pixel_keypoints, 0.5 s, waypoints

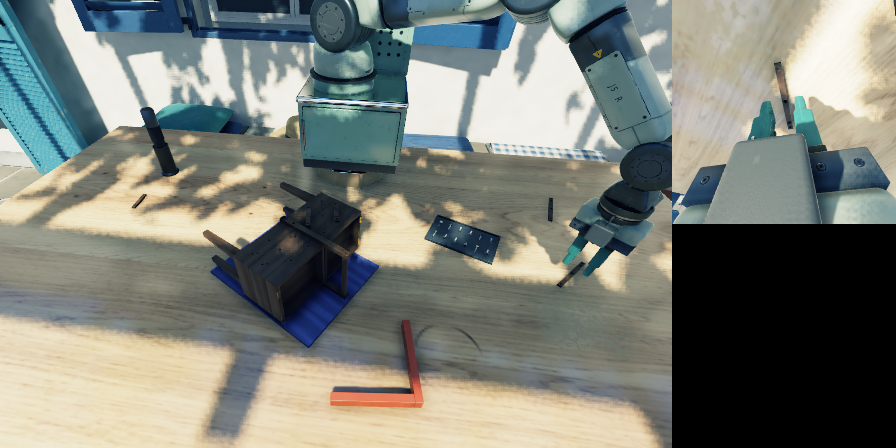R 476 75 617, -1 75 66, -59 -54 60, 26. Camera 502, 1 -75 -66

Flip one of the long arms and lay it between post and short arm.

R764509518740585519719566512
